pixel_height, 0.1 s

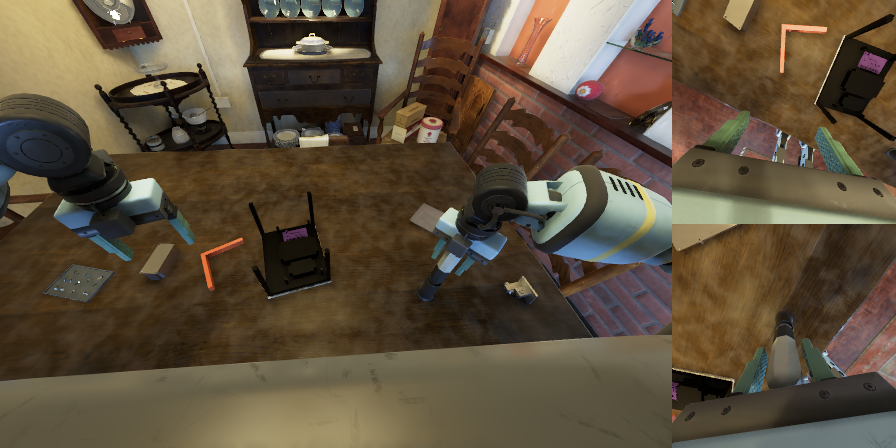R 256 446 264, 0 100 0, 70 0 -71, 48. L -323 335 233, 0 100 0, 94 0 35, 92. Base. Camera 627, 0 77 64, 100 0 0

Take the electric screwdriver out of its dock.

R448260182500500500460 L157243292 B500500500
